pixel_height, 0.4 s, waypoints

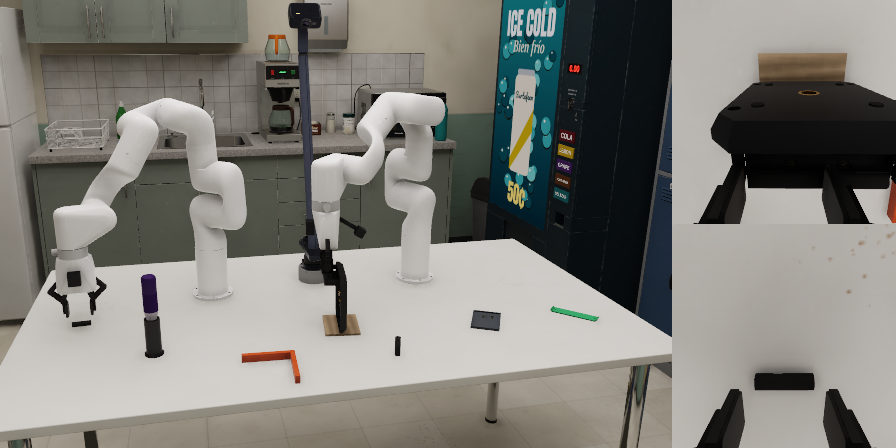R -701 729 1665, 0 100 0, 96 0 29, 56. L -24 603 1694, 1 100 1, 8 1 -100, 54. Camera 785, 0 28 96, 100 0 0

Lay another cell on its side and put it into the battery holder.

R078306057500498500500 L326260185500500500500
